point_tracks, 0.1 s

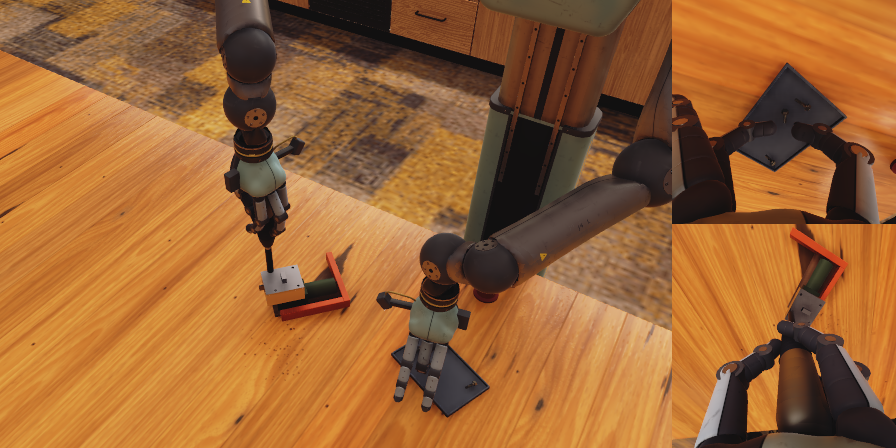R -130 -9 1060, -2 71 71, 72 50 -48, 25, tips 0 -10 144, 23 2 146, 0 33 146, -23 -1 145. L 157 229 1062, -2 76 65, 35 -60 72, 15, tips 0 17 129, 23 -101 131, 0 -15 131, -23 -102 129. Base. Camera 1679, 0 -73 -69
0: (254.5, 163.9, 0.975)
1: (250.9, 211.6, 1.071)
2: (268.4, 224.6, 1.049)
3: (0.000, -0.010, 0.144)
4: (0.023, 0.002, 0.146)
5: (0.000, 0.033, 0.146)
6: (-0.023, -0.001, 0.145)
10: (435.1, 309.1, 0.984)
11: (428.8, 348.2, 1.075)
12: (423.7, 363.6, 1.049)
13: (0.000, 0.017, 0.129)
14: (0.023, -0.101, 0.131)
15: (0.000, -0.015, 0.131)
16: (-0.023, -0.102, 0.129)
base: (0.000, 0.000, 0.000)

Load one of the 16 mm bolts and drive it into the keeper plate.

0: (254.7, 165.4, 0.979)
1: (253.9, 214.8, 1.071)
2: (265.6, 223.6, 1.056)
3: (0.000, 0.007, 0.136)
5: (0.000, 0.008, 0.138)
6: (-0.023, -0.002, 0.144)
10: (434.8, 309.2, 0.984)
11: (428.6, 348.4, 1.075)
12: (423.6, 363.7, 1.050)
13: (0.000, 0.018, 0.129)
14: (0.023, -0.103, 0.129)
15: (0.000, -0.016, 0.131)
